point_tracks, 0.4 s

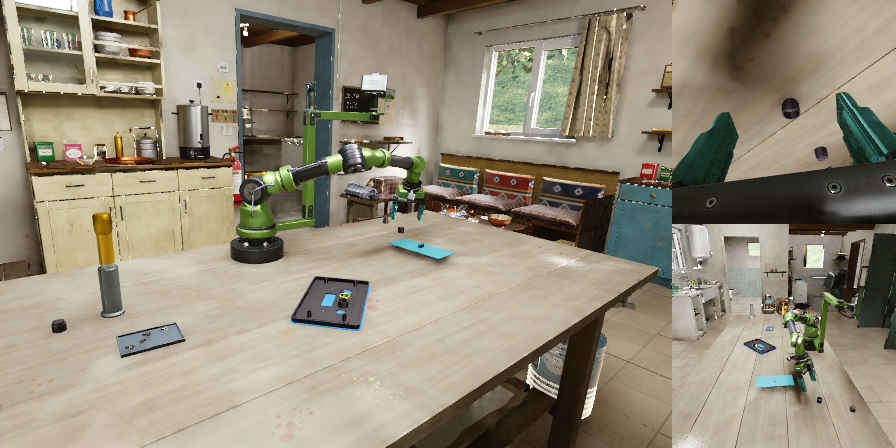R 272 -31 1544, -5 83 56, -100 -4 -3, 91. Camera 438, 3 -97 -25
0: (410.1, 187.8, 1.477)
1: (419.5, 215.5, 1.546)
2: (391.1, 214.5, 1.542)

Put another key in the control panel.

0: (409.6, 189.9, 1.532)
1: (414.4, 214.0, 1.622)
2: (388.7, 215.0, 1.589)
